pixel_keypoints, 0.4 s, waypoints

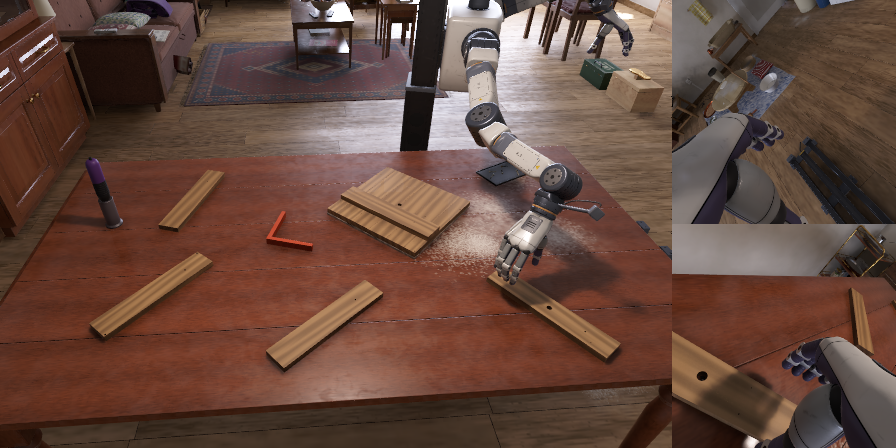R 450 110 1126, 4 82 57, -79 38 -49, 84, tips 15 -3 124, 21 96 125, 4 96 125, -13 97 122, -27 96 107. L 953 -604 1641, 0 78 62, -98 -12 15, 96, tips 15 12 123, 21 -106 124, 4 -106 125, -13 -107 122, -28 -104 102. Base. Camera 856, 0 -78 -62

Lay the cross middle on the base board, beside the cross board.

R693520515694566512671592516t500500500i500500500m500500500r500500500l500501500 B500500500
